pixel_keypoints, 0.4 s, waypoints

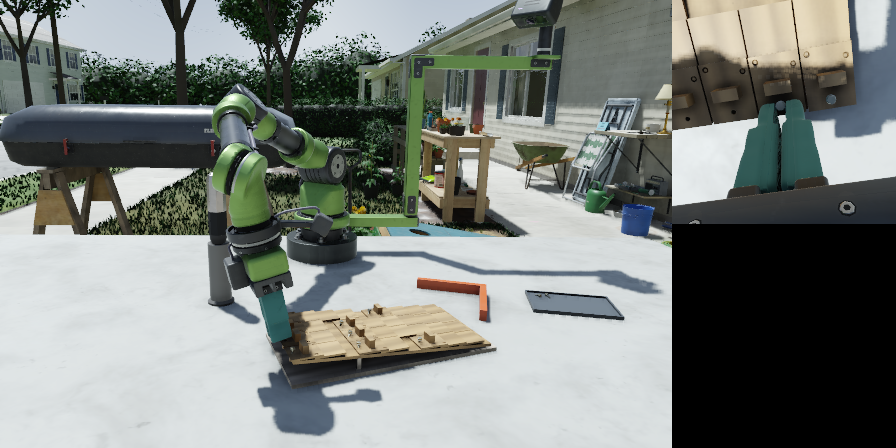R -78 142 677, 18 94 31, 37 23 -90, 6. Camera 359, 1 -97 -24

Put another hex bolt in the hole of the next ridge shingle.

R421539503438655499442665505
